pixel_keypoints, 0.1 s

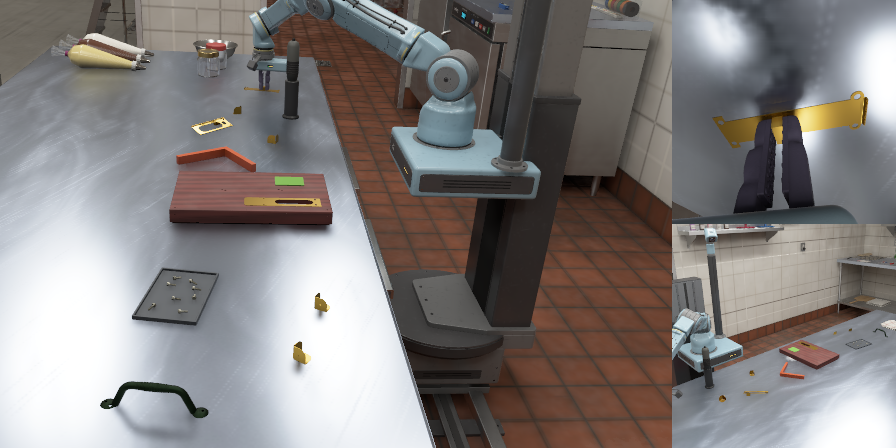R -232 -441 2223, -6 89 44, -100 -8 4, 7. Base. Camera 586, 7 -90 -43

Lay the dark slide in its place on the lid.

R427235499430291499425290499
